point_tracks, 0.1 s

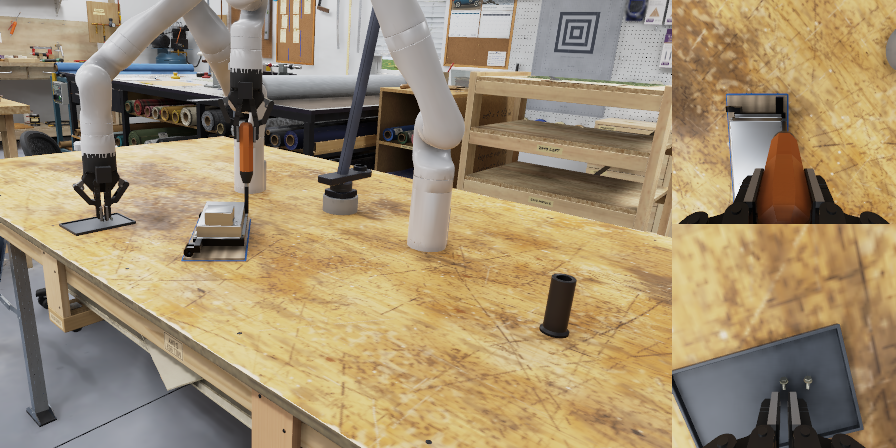R -571 -34 1341, -6 95 32, 85 -12 51, 6. L -216 -222 1318, -5 95 31, 99 1 12, 32. Camera 1203, 5 -95 -31
0: (98.6, 161.3, 1.303)
1: (96.6, 209.9, 1.335)
2: (108.0, 208.8, 1.348)
10: (245.3, 79.5, 1.281)
11: (256.3, 131.1, 1.321)
12: (234.4, 130.4, 1.315)

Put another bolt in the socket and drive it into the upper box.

0: (98.7, 163.0, 1.305)
1: (96.3, 211.5, 1.335)
2: (108.5, 210.3, 1.350)
10: (245.5, 81.7, 1.282)
11: (249.7, 133.0, 1.320)
12: (241.2, 132.7, 1.318)
